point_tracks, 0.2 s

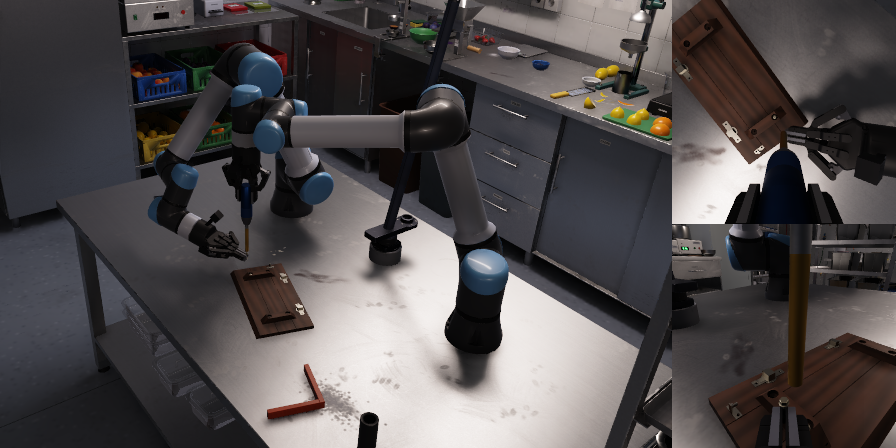R -280 87 1960, 88 46 -14, -36 43 -83, 2. L -244 -83 1847, -6 87 48, -96 -18 21, 32. Camera 1892, 5 -87 -50
0: (203.3, 233.8, 1.977)
1: (240.3, 251.2, 1.969)
2: (236.7, 254.7, 1.951)
10: (245.3, 152.0, 1.789)
11: (236.6, 191.0, 1.853)
12: (254.5, 194.3, 1.842)

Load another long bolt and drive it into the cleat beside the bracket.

0: (203.8, 234.0, 1.976)
1: (240.6, 251.6, 1.967)
2: (237.2, 254.9, 1.950)
10: (245.3, 151.8, 1.789)
11: (238.2, 191.1, 1.851)
12: (252.7, 193.8, 1.842)
